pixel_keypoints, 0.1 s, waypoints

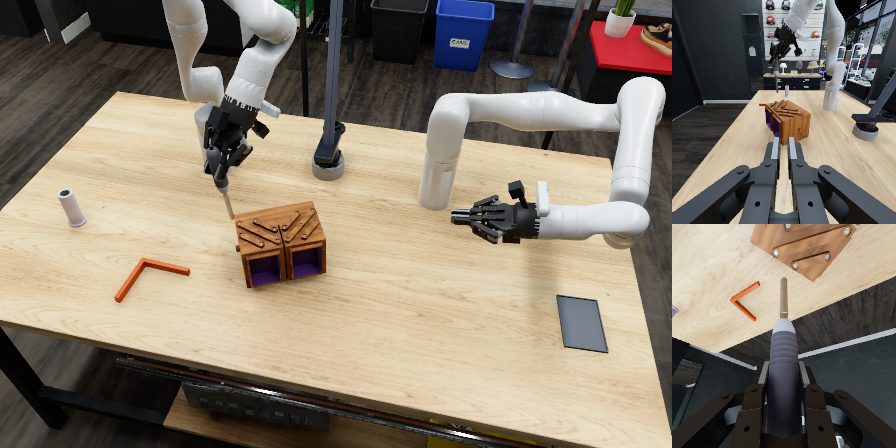R -249 -121 1117, -42 87 25, 71 49 -51, 29. L 268 -15 1126, -97 -6 24, 22 -69 69, 8. Camera 1046, 1 -71 -70

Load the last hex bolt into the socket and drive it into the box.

R383329507357400509361407521 L684493500626481502624497498
